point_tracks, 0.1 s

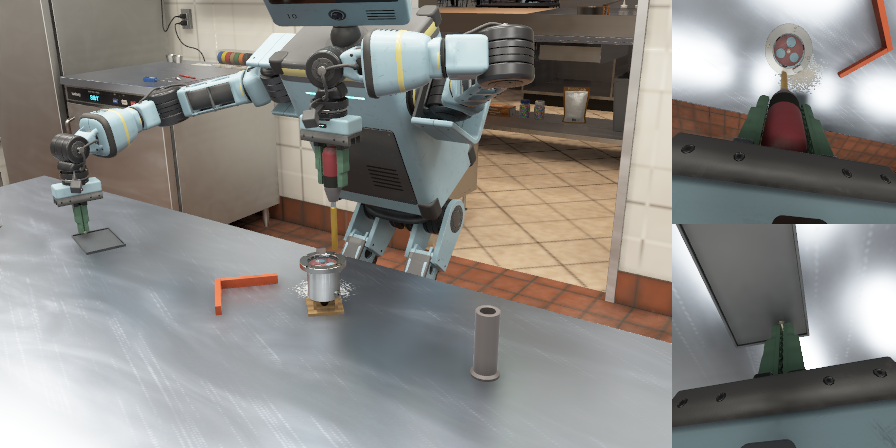R -645 10 1801, 3 94 34, -83 22 -52, 2. L -6 -86 1337, 4 94 35, -80 -18 57, 36. Base. Camera 630, -3 -94 -34
0: (74.8, 181.8, 1.761)
1: (86.6, 226.0, 1.807)
2: (77.9, 227.8, 1.796)
10: (329.2, 114.9, 1.295)
11: (320.1, 175.5, 1.353)
12: (343.6, 179.8, 1.321)
base: (0.000, 0.000, 0.000)

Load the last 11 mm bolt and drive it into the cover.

0: (77.0, 173.7, 1.750)
1: (89.4, 218.9, 1.792)
2: (81.4, 220.6, 1.782)
10: (325.7, 104.8, 1.293)
11: (318.7, 166.2, 1.348)
12: (337.9, 169.6, 1.322)
